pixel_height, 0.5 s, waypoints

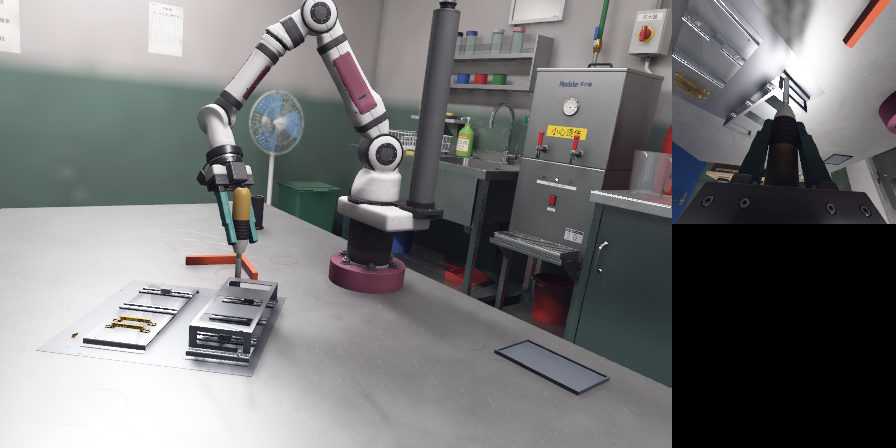R -150 252 927, 33 85 -42, 77 2 64, 33. Camera 376, 2 22 98, 100 -10 0

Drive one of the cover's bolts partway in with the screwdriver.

R242232133500500501468
